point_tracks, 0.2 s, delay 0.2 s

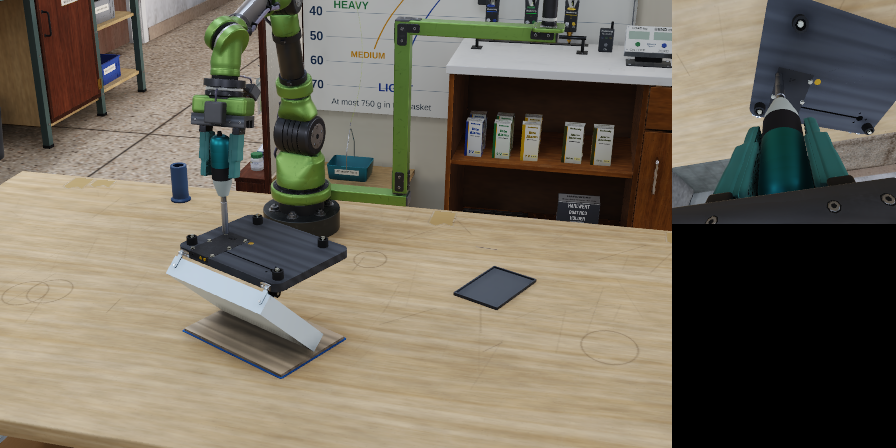R -195 -92 1582, -7 99 15, 96 10 -25, 39. Camera 840, -1 -92 -40
0: (222.9, 97.0, 1.564)
1: (203.1, 167.1, 1.589)
2: (235.9, 170.2, 1.574)

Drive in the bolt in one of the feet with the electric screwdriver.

0: (212.7, 87.9, 1.547)
1: (195.6, 159.2, 1.571)
2: (223.2, 161.6, 1.559)
